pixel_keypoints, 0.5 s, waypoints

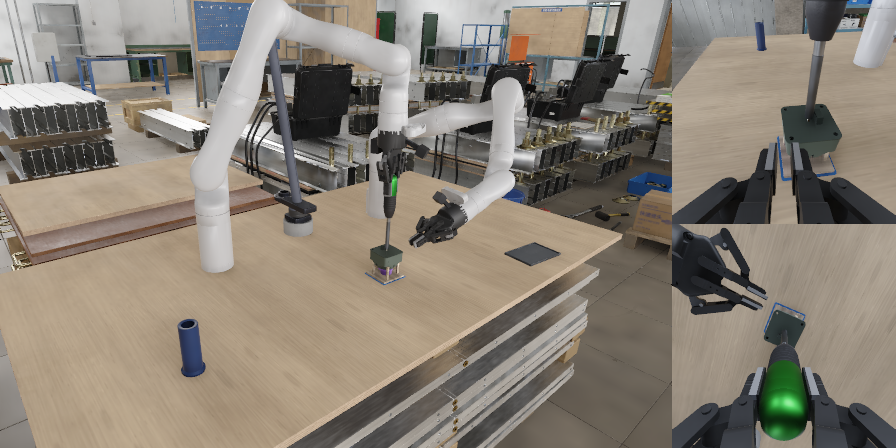R 143 -101 1235, 1 93 37, -51 33 -80, 32. L 229 43 1309, -81 51 -28, -50 -34 80, 12. Camera 645, 1 -92 -38

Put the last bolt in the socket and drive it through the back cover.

R555377503556441499550448505 L607491492571521492578528492
